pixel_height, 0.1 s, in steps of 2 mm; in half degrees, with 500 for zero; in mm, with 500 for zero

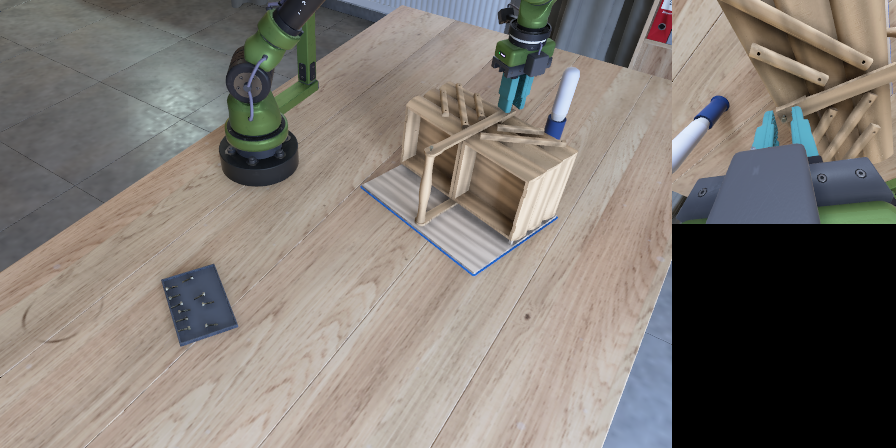R 336 579 939, 0 100 0, -91 0 -41, 20. Camera 1533, 0 69 72, 100 -1 0

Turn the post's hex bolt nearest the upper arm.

R511101477500447500500
